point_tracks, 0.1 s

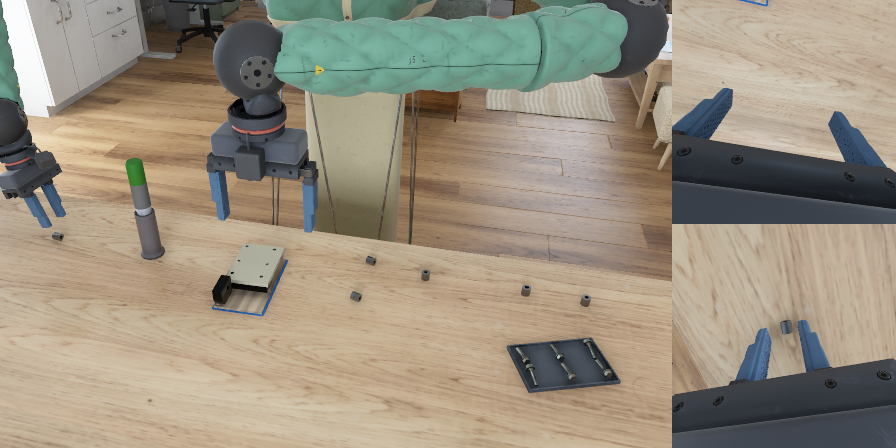R -583 -16 1223, 23 85 48, -32 53 -79, 32. L -93 -12 790, 0 83 56, 97 13 -21, 110. Base. Camera 721, 0 -83 -55
0: (23.0, 163.0, 1.166)
1: (59.8, 209.0, 1.243)
2: (42.2, 222.1, 1.203)
10: (257.8, 131.2, 0.723)
11: (311.9, 220.7, 0.776)
12: (219.2, 207.9, 0.803)
base: (0.000, 0.000, 0.000)

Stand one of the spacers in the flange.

0: (15.8, 167.6, 1.181)
1: (59.4, 211.7, 1.249)
2: (41.9, 224.8, 1.207)
10: (257.8, 131.3, 0.723)
11: (312.0, 220.7, 0.776)
12: (219.3, 208.0, 0.803)
